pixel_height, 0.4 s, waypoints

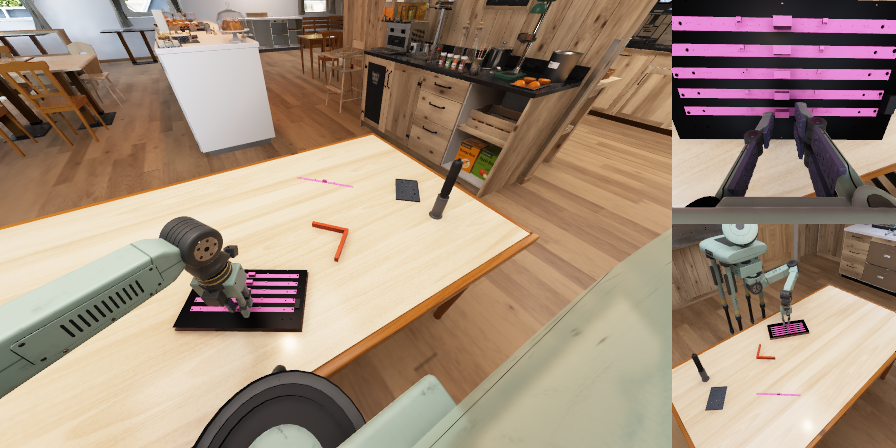R -237 529 245, 1 100 1, 100 -1 0, 26. Base. Head -30 45. Camera 579, 0 71 71, 100 0 0

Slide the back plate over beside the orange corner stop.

R268281092499500500498 B500500500
